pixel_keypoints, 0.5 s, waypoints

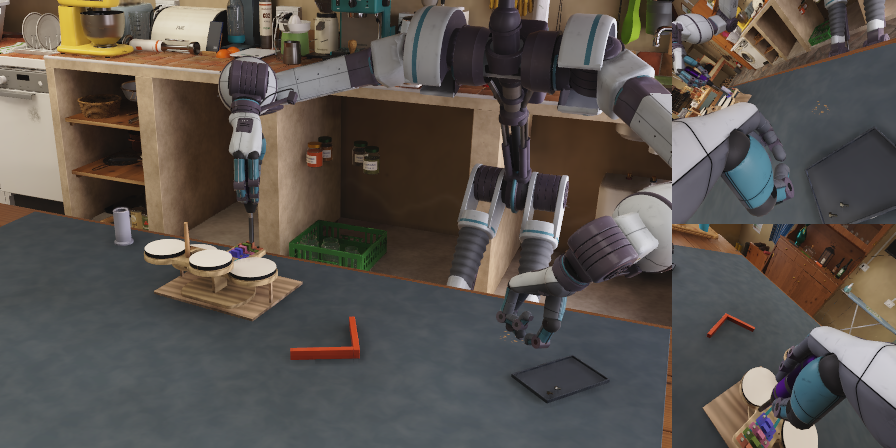R -184 -70 1706, 0 93 37, -11 36 -93, 24, tips 22 37 153, 33 80 154, 9 82 154. L 332 211 1399, -20 94 26, 53 33 -78, 0, tips 24 -45 133, 27 -72 135, 9 -54 93. Base. Camera 1547, 0 -93 -37

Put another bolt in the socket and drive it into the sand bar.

R407374509410450505407457513t501528490i498490497m499484494 L714618487710713493706702499t500499500i500500500m500500500 B500500500
